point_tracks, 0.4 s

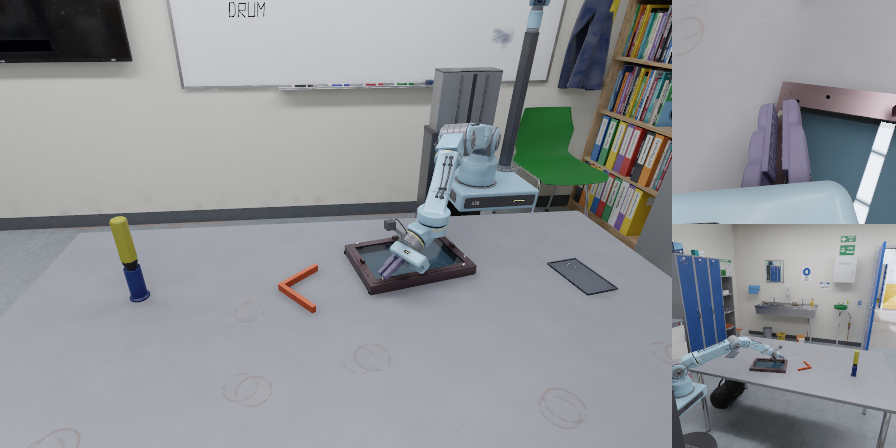R 124 123 1030, -69 69 -22, -60 -38 71, 6. Base. Camera 1414, 0 -88 -48
0: (413.9, 238.3, 1.057)
1: (386.9, 273.3, 1.021)
2: (380.0, 268.7, 1.039)
base: (0.000, 0.000, 0.000)

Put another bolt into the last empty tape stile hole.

0: (414.2, 240.2, 1.058)
1: (386.5, 274.7, 1.025)
2: (381.1, 271.1, 1.039)
